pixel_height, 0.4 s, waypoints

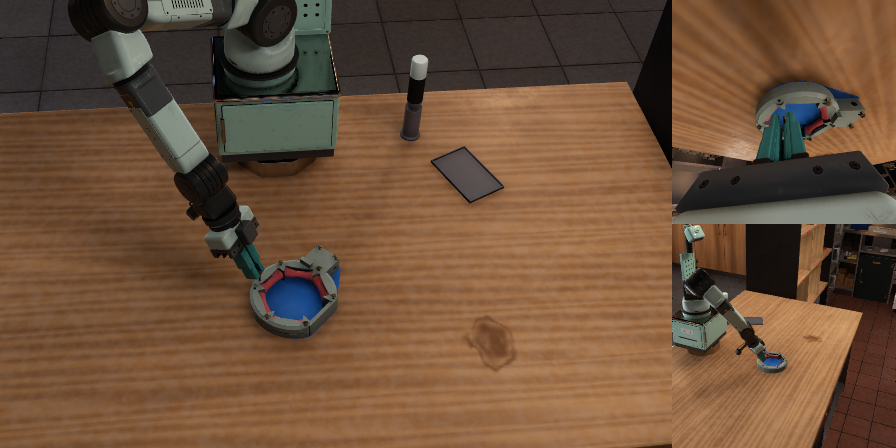R -105 1348 1067, 40 89 -20, 44 1 90, 8. Camera 1429, 3 75 66, 100 -4 0

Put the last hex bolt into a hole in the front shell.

R247275062499502500492
